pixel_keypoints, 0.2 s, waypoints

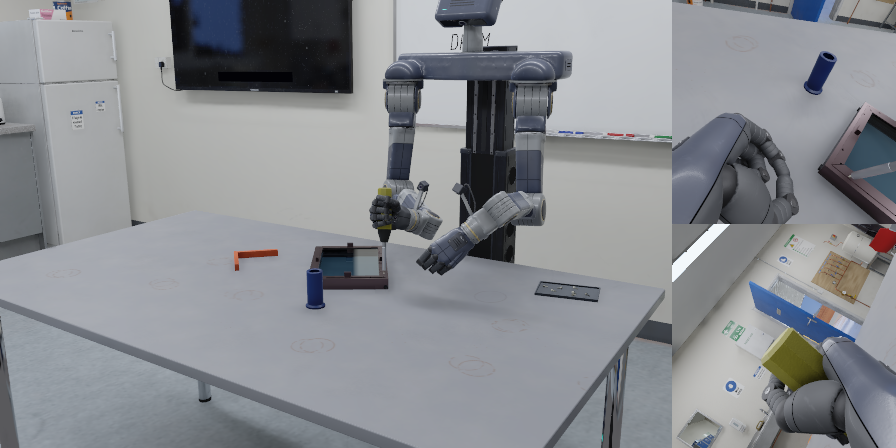R 119 -46 1757, -14 -7 -99, -98 -16 15, 0, tips 35 62 104, 20 35 71, 5 34 71, -9 29 68, -21 28 67. L 215 98 1735, -50 51 70, 62 -35 70, 0, tips 18 -40 106, 20 -50 107, 7 -44 69, -10 -41 61, -21 -40 56. Base. Camera 602, -2 -97 -24

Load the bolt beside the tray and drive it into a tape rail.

R549477500549472500542471500t498511493i501509482m500510482r498513482l498512477 L613521500t500498499i500501499m500500500r500500500l500500500 B500500500
